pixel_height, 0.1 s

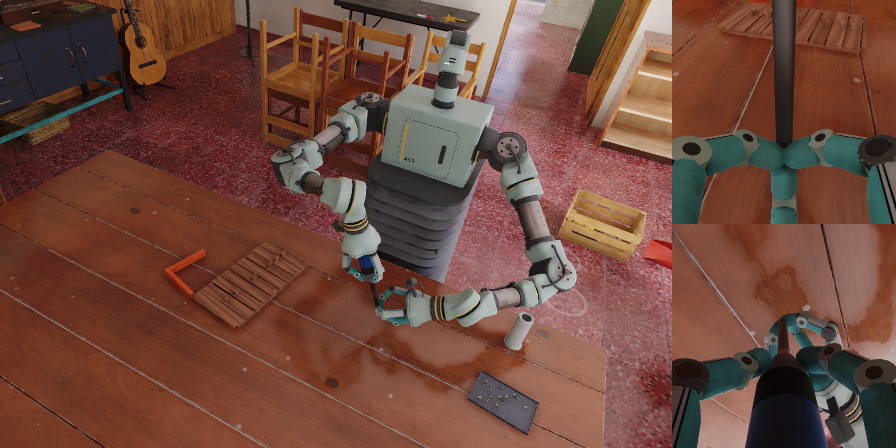R 148 811 786, 31 95 -8, 94 -30 17, 22, tips 0 -18 146, 17 9 146, -18 9 146. L 184 929 776, -88 41 26, 5 -46 89, 0, tips 0 8 132, 6 -4 132, -7 -4 131. Base. Camera 997, 5 64 77, 100 -8 0

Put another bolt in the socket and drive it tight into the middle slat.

R368273186500500500485t498518490i472486481m529486481 L376307067500500500503t500502500i502499500m498499500 B500500500
